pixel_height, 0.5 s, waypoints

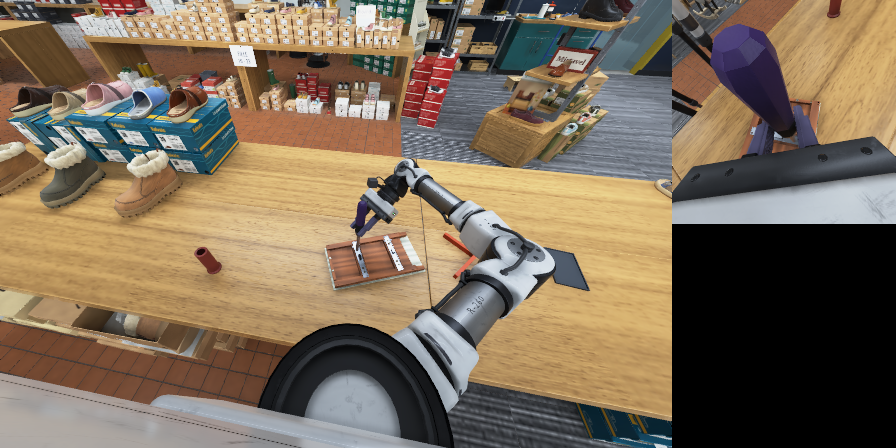R 69 546 440, -64 62 -44, -56 1 83, 27. Base. Head 9 50. Camera 697, 0 77 64, 100 0 0

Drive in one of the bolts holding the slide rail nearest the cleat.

R347225144483501468473 B500500500
